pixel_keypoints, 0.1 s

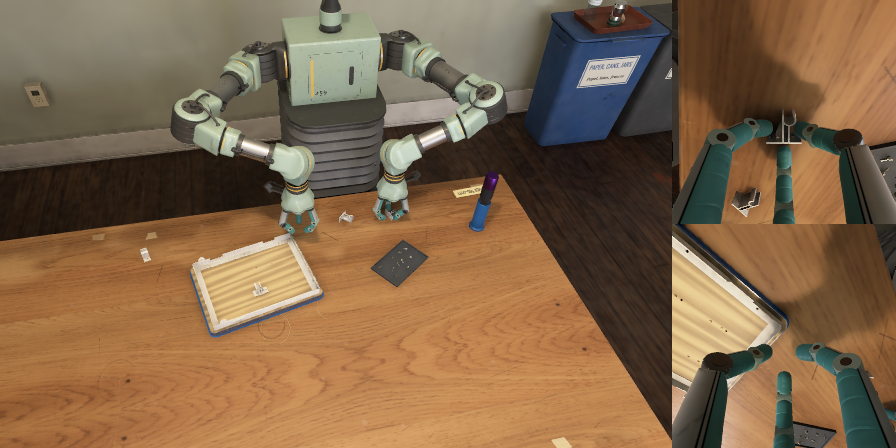R -106 5 1482, -2 68 73, 81 -42 41, 32, tips 0 -24 147, 21 12 147, -21 12 146. L 165 -33 1609, -2 68 73, 88 36 -31, 29, tips 0 21 146, 21 -11 147, -19 -11 147. Base. Camera 1165, 2 -68 -73

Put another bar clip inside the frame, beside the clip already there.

R461456500456506501469496499t500500500i500500500m500500500 L555442501557486502548481499t500494497i490505496m509505496 B500500500
